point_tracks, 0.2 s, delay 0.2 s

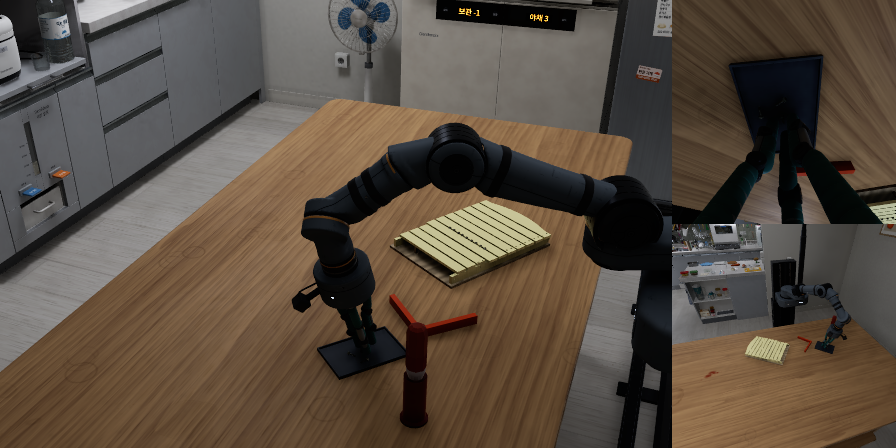R 55 223 1480, 24 76 60, -88 -9 47, 14. Base. Camera 945, -2 -87 -49
0: (349.6, 296.0, 1.408)
1: (372.2, 342.7, 1.472)
2: (356.1, 339.8, 1.488)
base: (0.000, 0.000, 0.000)

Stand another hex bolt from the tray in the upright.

0: (349.1, 298.7, 1.411)
1: (371.2, 345.5, 1.475)
2: (355.0, 342.6, 1.490)
